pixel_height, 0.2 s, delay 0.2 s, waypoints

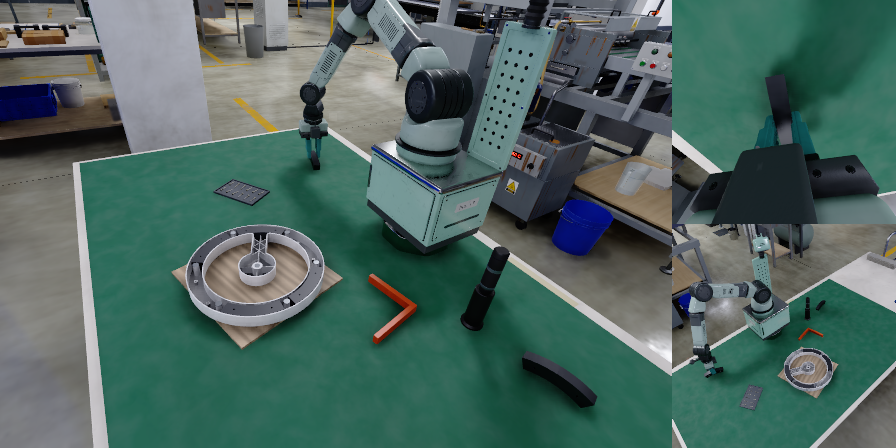R -46 574 1236, 4 100 1, -97 4 -25, 23. Camera 616, 4 58 81, 100 -6 0

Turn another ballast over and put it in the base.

R311152047503500488477
